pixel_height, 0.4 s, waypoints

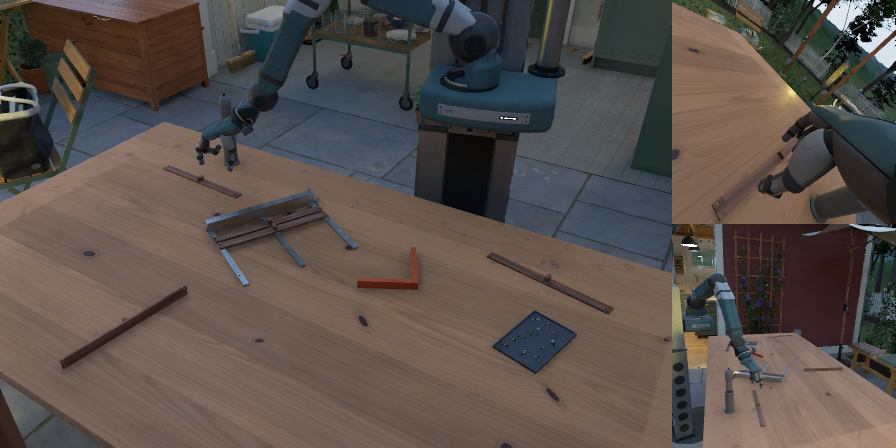R -335 796 1496, -15 99 -6, -97 -13 22, 44, tips 15 5 125, 15 85 125, 6 43 74. Base. Camera 880, -1 55 83, 100 1 0

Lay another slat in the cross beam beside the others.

R209152094481526499477t500516500i500484500m500500500 B500500500
